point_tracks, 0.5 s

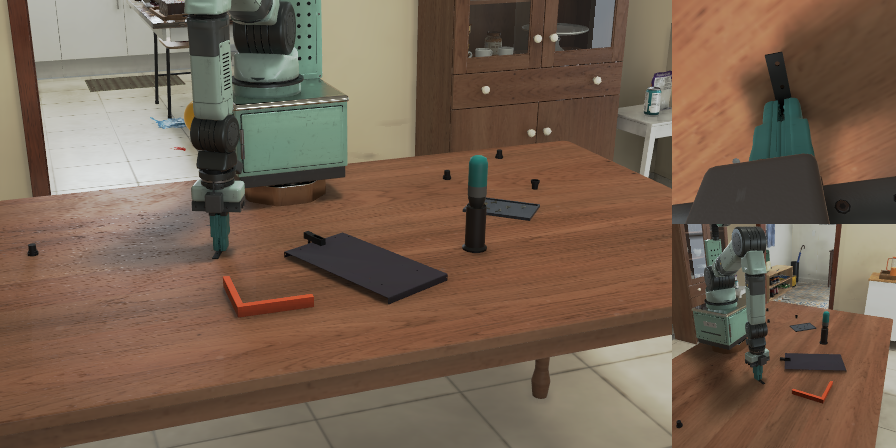R -226 37 1816, 1 94 35, -99 -3 10, 3. Camera 685, -1 -94 -35
0: (216.8, 183.8, 1.774)
1: (225.7, 242.2, 1.815)
2: (214.2, 241.8, 1.817)

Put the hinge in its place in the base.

0: (219.2, 173.8, 1.761)
1: (226.9, 233.2, 1.800)
2: (217.5, 232.0, 1.806)
